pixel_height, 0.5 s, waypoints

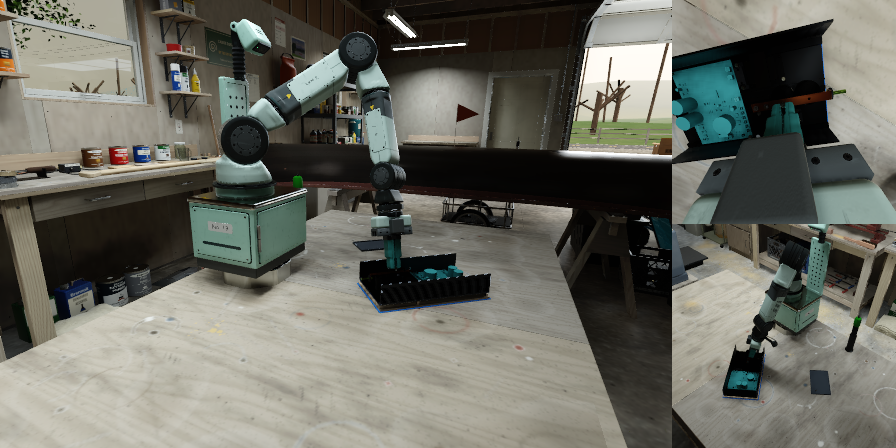R 152 343 885, 7 96 -28, -97 0 -25, 6. Camera 418, 0 26 97, 100 -1 0

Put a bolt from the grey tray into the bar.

R393265068500500500494
